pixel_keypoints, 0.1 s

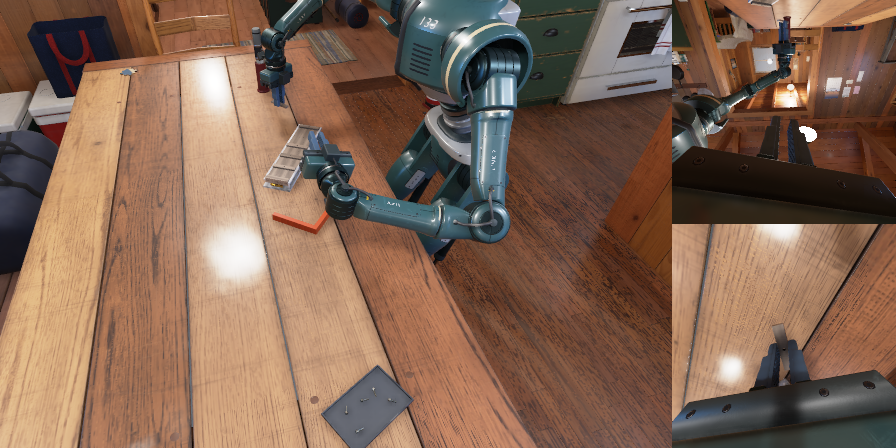R -195 -422 1528, 0 72 69, 60 -55 58, 13. L -46 -202 1041, -28 -75 61, -92 3 -39, 12. Base. Camera 822, 0 -72 -69

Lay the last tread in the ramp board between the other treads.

R444268475446321478450317475 L497441458478396476488397473 B500500500
